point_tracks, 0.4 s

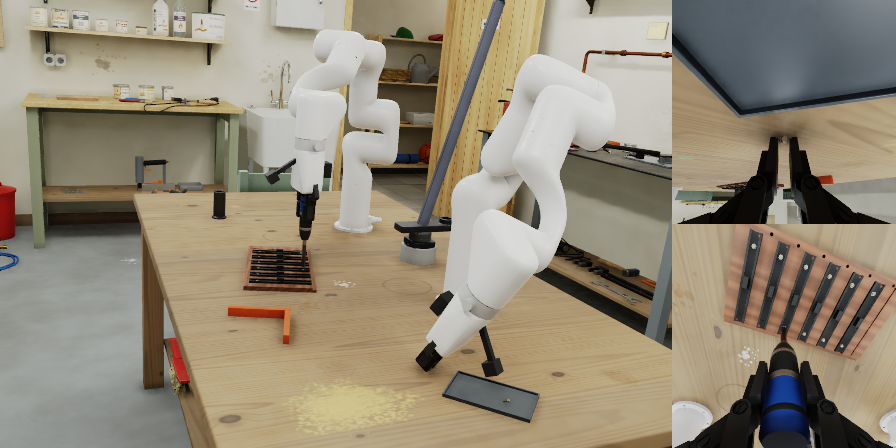R -75 -37 1562, -8 96 27, -41 -28 87, 31. L 175 243 1162, -44 72 53, -64 16 -75, 11. Camera 560, 7 -96 -27
0: (308.0, 160.2, 1.529)
1: (308.5, 210.7, 1.540)
2: (301.0, 205.4, 1.584)
10: (466.1, 313.0, 1.098)
11: (425.5, 357.6, 1.150)
12: (434.5, 352.2, 1.174)

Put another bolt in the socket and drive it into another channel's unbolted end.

0: (308.0, 159.9, 1.529)
1: (306.2, 208.7, 1.553)
2: (303.3, 206.7, 1.570)
10: (466.2, 310.7, 1.099)
11: (425.9, 355.7, 1.151)
12: (434.8, 350.5, 1.174)
